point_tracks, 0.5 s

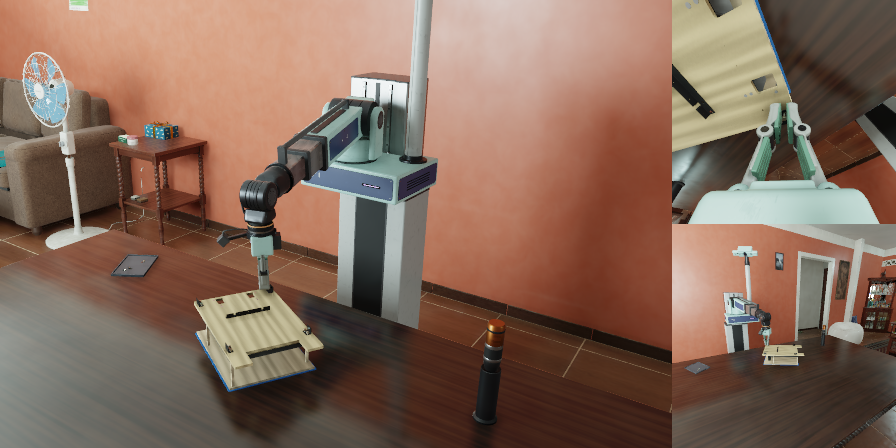R -179 145 1582, 2 94 35, -15 -34 93, 6. Base. Camera 792, 3 -94 -35
0: (260.3, 236.4, 1.540)
1: (263.3, 283.5, 1.570)
2: (262.8, 278.9, 1.594)
base: (0.000, 0.000, 0.000)

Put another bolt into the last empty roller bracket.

0: (261.2, 238.0, 1.541)
1: (263.7, 284.9, 1.572)
2: (263.2, 280.3, 1.596)
